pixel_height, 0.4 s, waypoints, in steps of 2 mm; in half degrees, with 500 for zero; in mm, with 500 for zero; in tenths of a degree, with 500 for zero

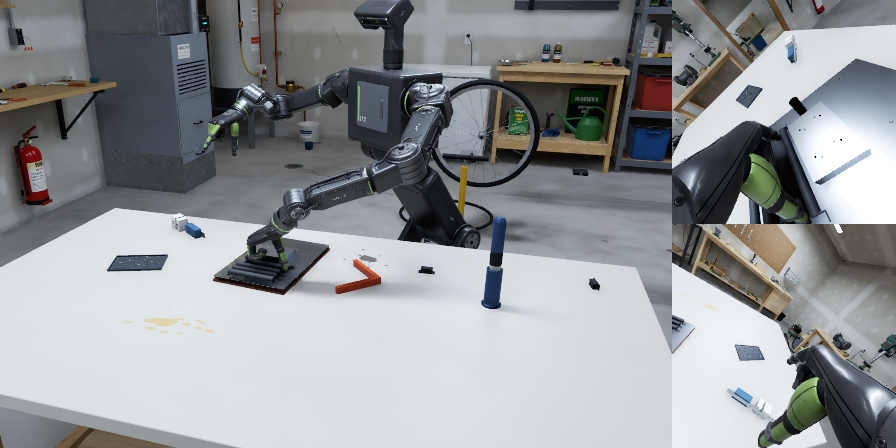R -367 458 1838, -22 94 -26, -62 -34 -70, 72, tips 15 -12 123, 15 106 123, 6 43 75, -10 40 66, -21 39 59. L -190 687 1468, -1 100 1, 92 1 -39, 72, tips 15 12 123, 15 -106 124, 6 -44 75, -10 -41 66, -21 -39 60. Base. Camera 1476, 0 36 93, 100 0 0

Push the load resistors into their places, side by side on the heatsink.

R219149509500499500501t500500500i500501499m500500500r500500500l500500499 L266262395t500501501i500500500m500500500r500500500l500500499 B500500500
